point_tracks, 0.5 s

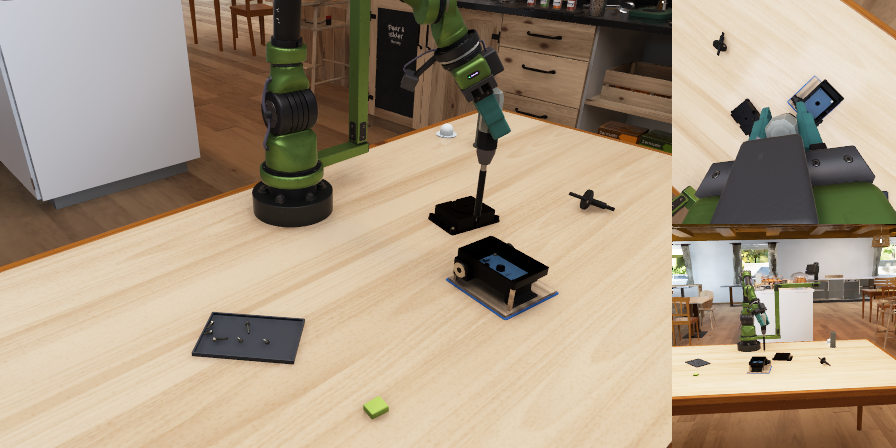R 258 -160 913, 53 75 40, -1 48 -88, 35. Camera 553, 0 -88 -48
0: (462.6, 59.0, 0.864)
1: (491.2, 118.1, 0.937)
2: (499.3, 129.2, 0.889)

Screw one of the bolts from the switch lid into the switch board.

0: (459.8, 85.2, 0.811)
1: (491.3, 146.9, 0.879)
2: (498.3, 157.8, 0.839)
